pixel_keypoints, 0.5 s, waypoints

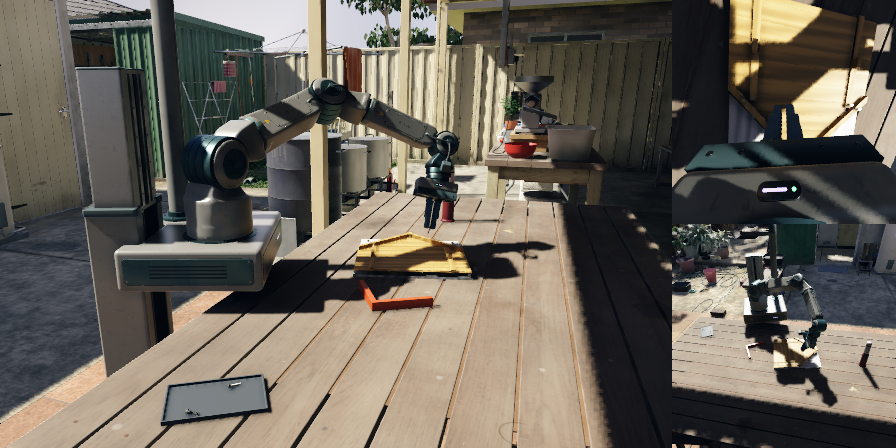R 257 1 1423, -18 98 -11, -98 -19 -11, 6. Base. Camera 451, -1 -97 -25

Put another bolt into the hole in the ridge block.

R578429575580487563574487566 B500500500
